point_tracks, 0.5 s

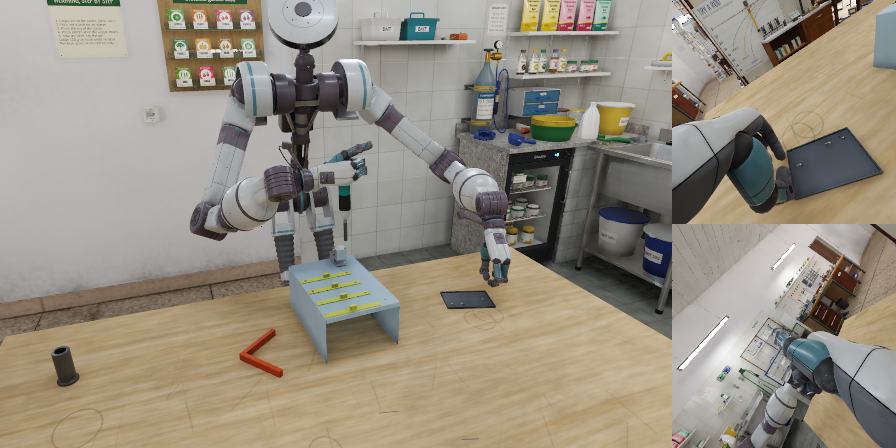R 74 -180 1314, 61 -33 72, 79 18 -58, 0, tips 84 118 98, 32 50 83, 7 49 83. L 479 184 1415, -7 93 36, -17 -36 91, 4, tips 24 -39 133, 27 -73 136, 8 -55 93. Base. Camera 752, -1 -93 -37
0: (335.3, 171.2, 1.227)
1: (357.7, 160.6, 1.319)
2: (363.4, 161.3, 1.308)
3: (0.084, 0.118, 0.098)
4: (0.032, 0.050, 0.083)
5: (0.007, 0.049, 0.083)
10: (496.0, 246.8, 1.372)
11: (486.6, 280.1, 1.426)
12: (490.3, 283.8, 1.404)
13: (0.024, -0.039, 0.133)
14: (0.027, -0.073, 0.136)
15: (0.008, -0.055, 0.093)
base: (0.000, 0.000, 0.000)

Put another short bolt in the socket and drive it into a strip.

0: (335.3, 170.6, 1.227)
1: (357.7, 160.4, 1.320)
2: (363.4, 161.2, 1.308)
3: (0.083, 0.118, 0.098)
4: (0.032, 0.052, 0.076)
5: (0.008, 0.052, 0.076)
10: (497.4, 253.6, 1.380)
11: (488.8, 287.7, 1.426)
12: (491.7, 290.6, 1.407)
13: (0.027, -0.058, 0.124)
14: (0.031, -0.053, 0.125)
15: (0.008, -0.054, 0.088)
